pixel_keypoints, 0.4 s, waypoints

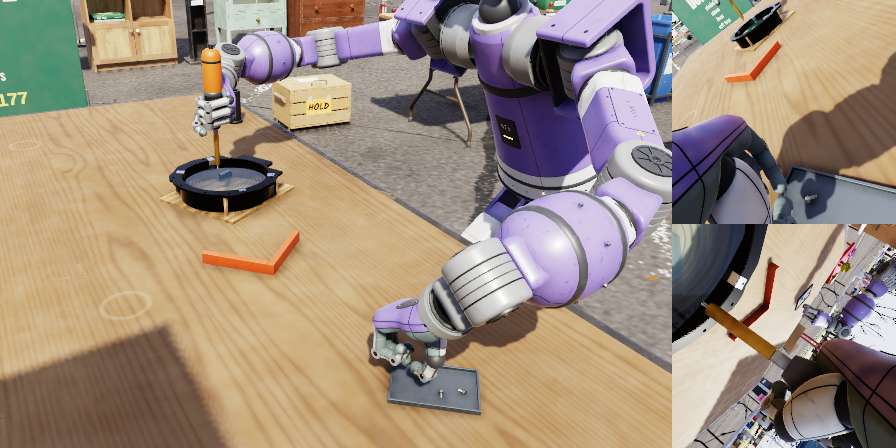R -278 -192 1128, -63 47 -62, 77 48 -42, 0, tips 36 65 102, 20 36 71, 6 33 72, -9 29 68. L 92 188 759, -2 89 46, 62 37 -70, 0, tips 18 -37 106, 19 -58 108, 6 -44 74, -10 -40 66. Base. Camera 531, 2 -89 -45

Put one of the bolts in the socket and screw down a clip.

R397304569350331574356337574t498507495i499506480m500509485r499511483 L578601501576725500565712500t500500500i500500500m500500500r500500500 B500500500
